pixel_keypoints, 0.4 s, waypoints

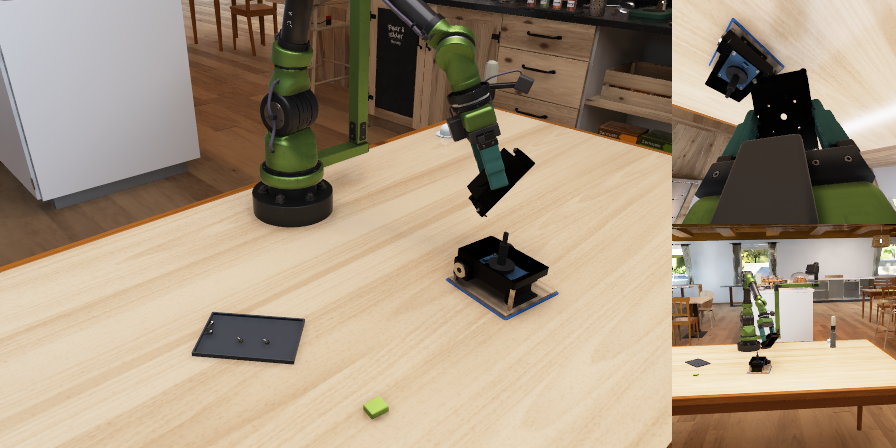R 268 -87 975, 36 87 33, 3 -36 93, 75. Camera 553, 0 -88 -48

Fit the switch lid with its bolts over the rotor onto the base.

R637324488669430487644420481
